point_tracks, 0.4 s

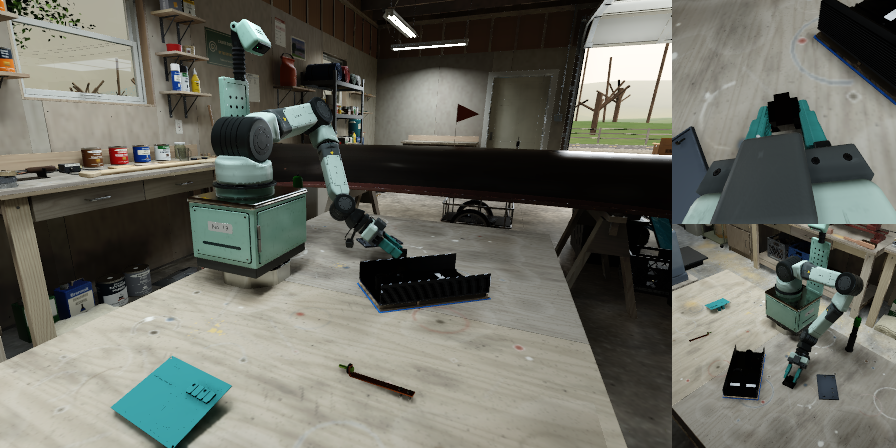R 195 86 1174, 79 62 0, -20 26 -95, 42. Camera 418, 1 -97 -26
0: (366.5, 226.5, 1.174)
1: (396.3, 246.7, 1.204)
2: (395.5, 253.0, 1.145)

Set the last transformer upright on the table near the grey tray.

0: (366.4, 226.6, 1.174)
1: (396.5, 245.2, 1.218)
2: (395.2, 254.6, 1.131)
